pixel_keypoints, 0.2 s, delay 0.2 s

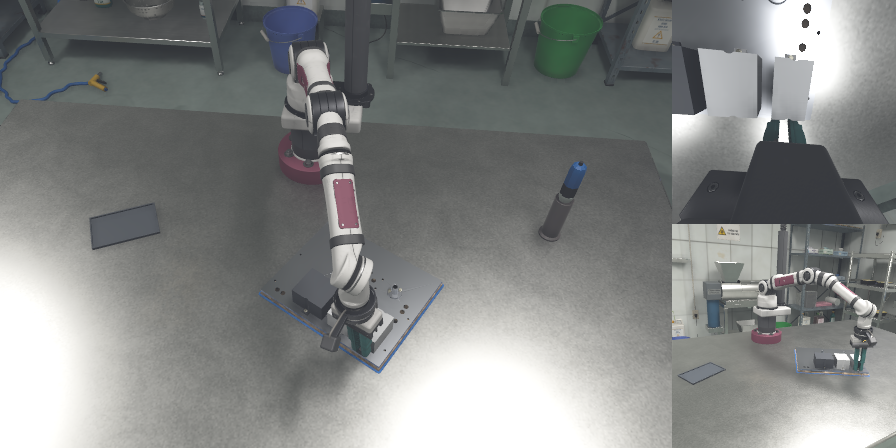R 47 229 1034, 10 64 76, 80 40 -44, 11. Camera 965, 0 -65 -76

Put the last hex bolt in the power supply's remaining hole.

R520632500519677498528686502
